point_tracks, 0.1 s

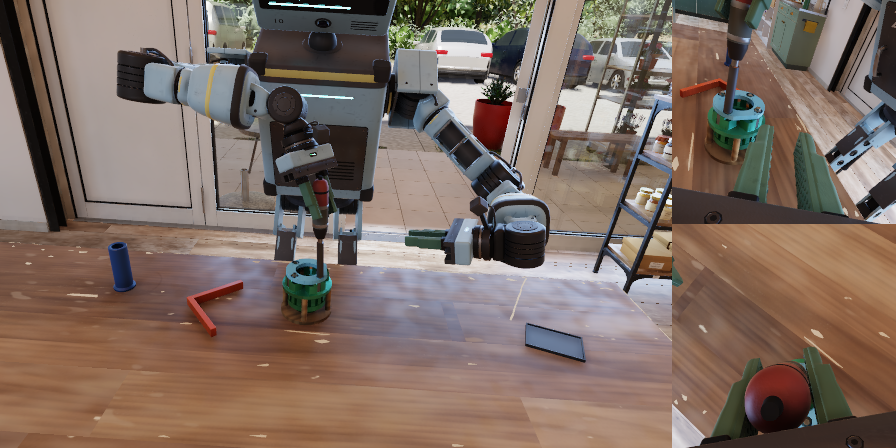R -24 -27 853, 32 94 8, -67 29 -68, 32. L 156 29 887, -90 -4 43, 40 -41 82, 18. Base. Camera 609, 5 -90 -44
0: (302.2, 150.3, 0.842)
1: (331.7, 205.6, 0.870)
2: (313.2, 212.9, 0.835)
10: (473.4, 240.5, 0.836)
11: (414.4, 233.0, 0.903)
12: (409.5, 241.3, 0.872)
base: (0.000, 0.000, 0.000)

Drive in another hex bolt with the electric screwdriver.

0: (302.2, 152.8, 0.844)
1: (326.2, 210.0, 0.862)
2: (318.8, 213.0, 0.848)
10: (473.4, 240.6, 0.836)
11: (414.4, 233.1, 0.903)
12: (409.4, 241.4, 0.872)
